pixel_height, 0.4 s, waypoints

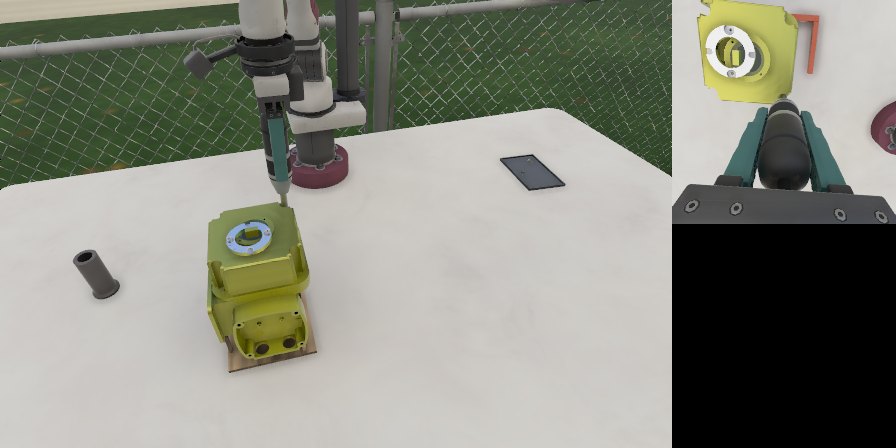R -94 292 476, -3 100 0, -23 -1 97, 36. Camera 561, -2 65 76, 100 4 0

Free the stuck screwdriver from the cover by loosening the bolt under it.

R278163270499500499465
